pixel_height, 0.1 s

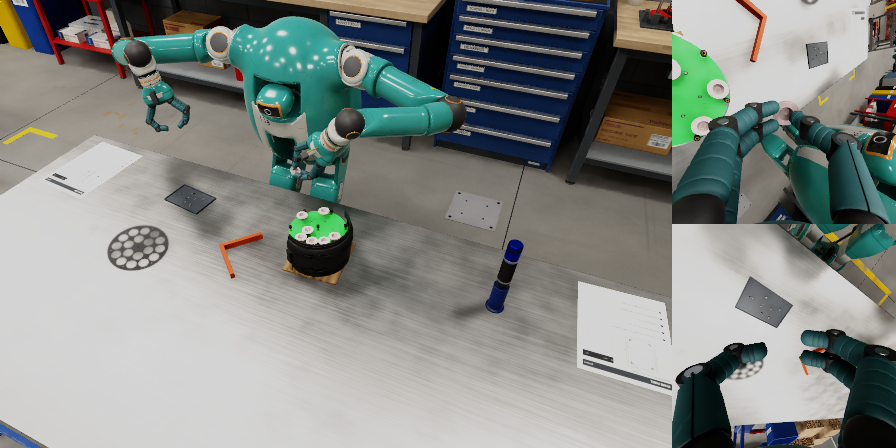R -504 757 1279, 25 96 -11, 97 -23 12, 32, tips 0 -25 129, 12 24 131, -12 24 130. L -106 758 1067, -58 76 29, -50 -61 61, 11, tips 0 15 146, 12 -13 147, -12 -13 146. Base. Camera 1007, 0 67 74, 100 1 0

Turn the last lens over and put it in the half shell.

R165125251510500522499t500500500i500500500m500500500 L308177226479525487489t500495498i500505498m500504499 B500500500
